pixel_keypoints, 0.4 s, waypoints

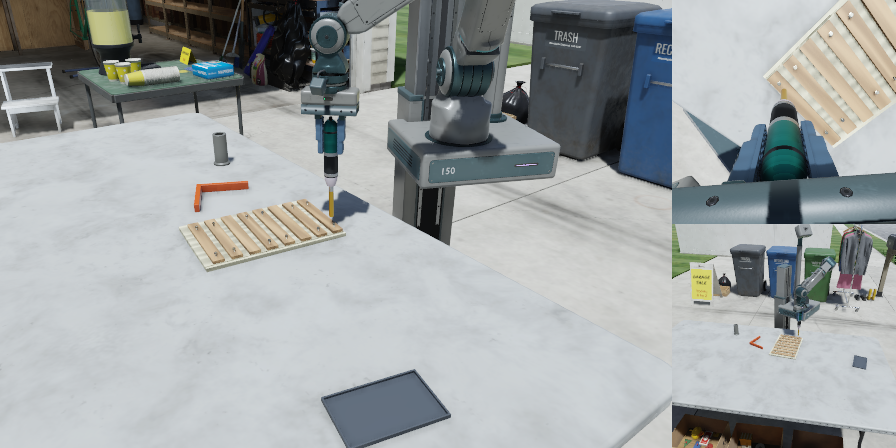R -11 -158 1135, 0 89 45, -99 -7 15, 30. Base. Camera 556, 0 -90 -44

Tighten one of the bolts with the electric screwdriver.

R493302502499388504489389500
